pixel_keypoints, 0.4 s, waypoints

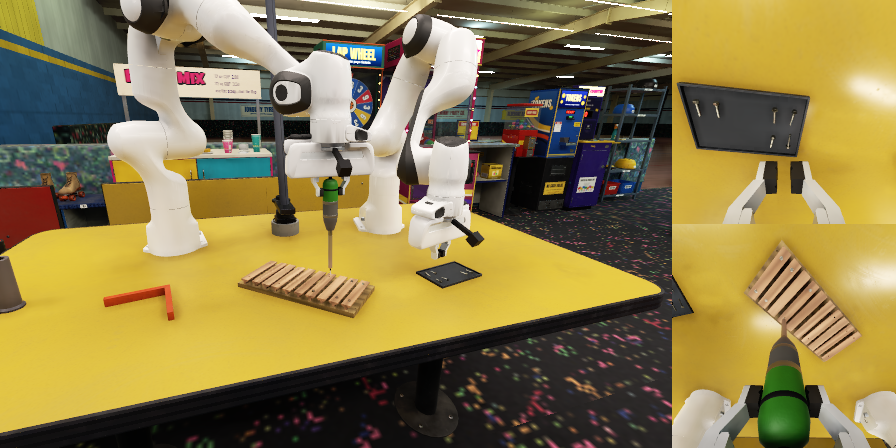R -13 -77 762, -1 95 32, -95 9 -29, 36. L 264 74 852, -1 95 30, -81 17 -56, 11. Camera 401, 1 -95 -30

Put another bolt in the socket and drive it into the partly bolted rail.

R494367499498447492489448506 L611485507601554508610550506
